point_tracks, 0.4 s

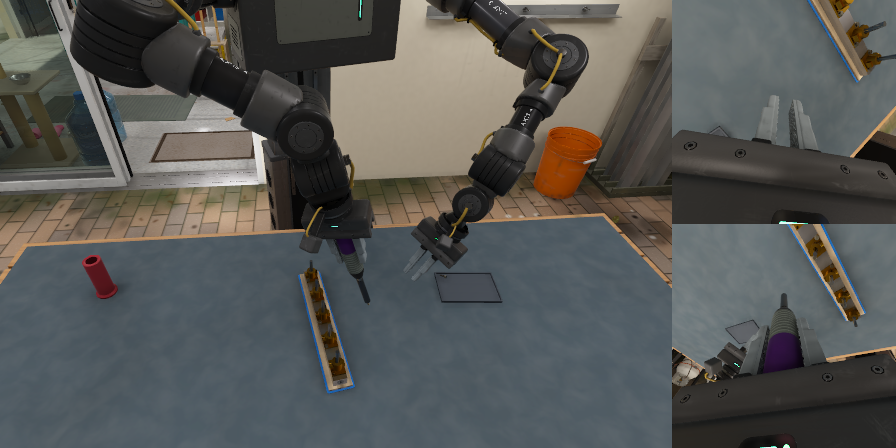R 27 58 751, 25 67 70, -95 4 30, 31. L 175 108 931, -50 73 46, -68 -67 31, 15. Camera 777, 1 -77 -64
0: (333.5, 208.9, 0.668)
1: (363.7, 254.3, 0.743)
2: (336.6, 254.7, 0.759)
10: (445.2, 232.8, 0.876)
11: (406.5, 265.4, 0.937)
12: (417.7, 276.1, 0.926)

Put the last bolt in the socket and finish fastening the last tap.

0: (340.3, 217.5, 0.644)
1: (351.5, 270.5, 0.719)
2: (343.2, 265.0, 0.730)
10: (454.8, 230.7, 0.887)
11: (419.5, 262.6, 0.959)
12: (432.5, 268.5, 0.962)
